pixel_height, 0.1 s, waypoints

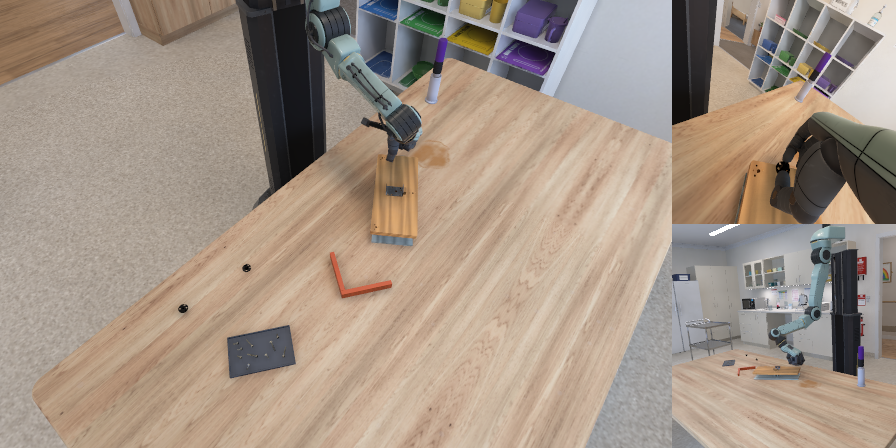R 178 870 980, -11 99 8, 45 -3 89, 7, tips 22 37 129, 24 73 131, 8 52 82, -13 50 73. Base. Camera 945, 0 78 63, 100 0 0

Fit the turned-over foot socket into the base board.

R392154072499500501493t500503498i500497499m500500500r500500500 B501500500
